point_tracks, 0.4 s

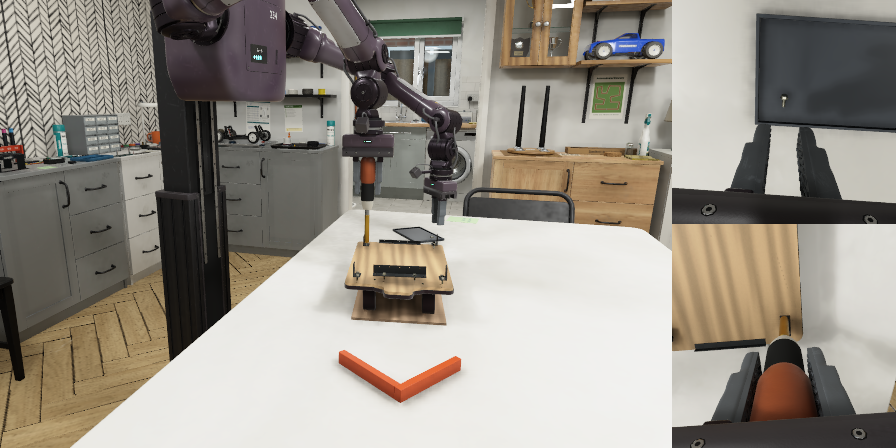R 71 -79 1086, 0 97 23, -99 -3 13, 35. L 300 -12 1422, -1 97 24, -31 -23 92, 20. Base. Camera 395, 1 -97 -25
0: (367.6, 133.7, 1.059)
1: (378.7, 188.2, 1.083)
2: (354.5, 187.6, 1.090)
10: (439.5, 178.5, 1.393)
11: (433.7, 217.5, 1.440)
12: (440.5, 220.5, 1.403)
base: (0.000, 0.000, 0.000)

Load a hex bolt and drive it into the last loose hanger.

0: (367.6, 128.9, 1.056)
1: (371.0, 183.4, 1.083)
2: (361.9, 183.2, 1.086)
10: (439.5, 178.5, 1.393)
11: (433.7, 217.4, 1.440)
12: (440.5, 220.5, 1.403)
